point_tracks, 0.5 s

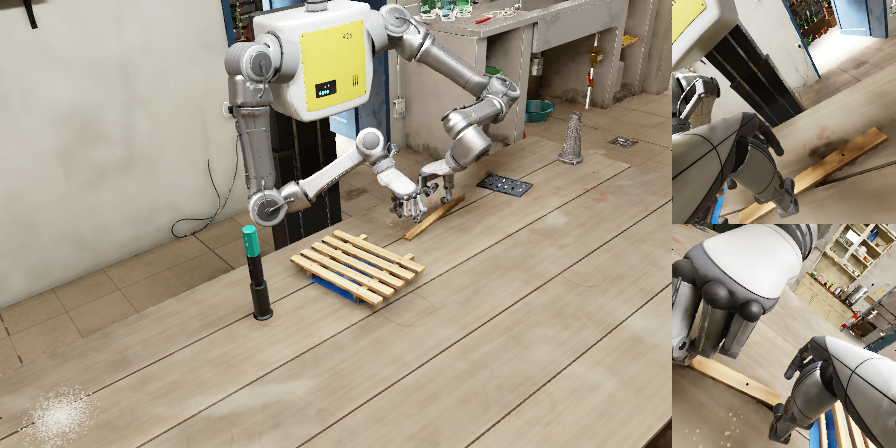R 199 -14 1641, 11 88 46, 66 28 -70, 24, tips 15 23 122, 17 78 124, 7 47 80, -11 44 71. L 284 -73 1709, 2 84 54, 77 32 -54, 21, tips 15 -25 123, 17 -77 123, 7 -47 80, -11 -44 72. Base. Camera 876, -7 -86 -50
0: (404.7, 178.1, 1.587)
1: (401.3, 215.9, 1.657)
2: (413.1, 220.2, 1.626)
3: (0.015, 0.023, 0.122)
4: (0.017, 0.078, 0.124)
5: (0.007, 0.047, 0.080)
6: (-0.011, 0.044, 0.071)
10: (437.0, 159.8, 1.645)
11: (440.4, 199.7, 1.698)
12: (428.0, 195.4, 1.720)
13: (0.015, -0.025, 0.123)
14: (0.017, -0.077, 0.123)
15: (0.007, -0.047, 0.080)
16: (-0.011, -0.044, 0.072)
base: (0.000, 0.000, 0.000)

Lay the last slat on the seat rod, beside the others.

0: (404.9, 181.6, 1.592)
1: (401.6, 219.1, 1.662)
2: (413.5, 223.5, 1.631)
4: (0.017, 0.079, 0.123)
5: (0.007, 0.047, 0.081)
6: (-0.011, 0.043, 0.071)
10: (436.4, 165.6, 1.653)
11: (439.8, 205.1, 1.706)
12: (427.5, 200.8, 1.729)
13: (0.016, -0.024, 0.123)
14: (0.018, -0.077, 0.124)
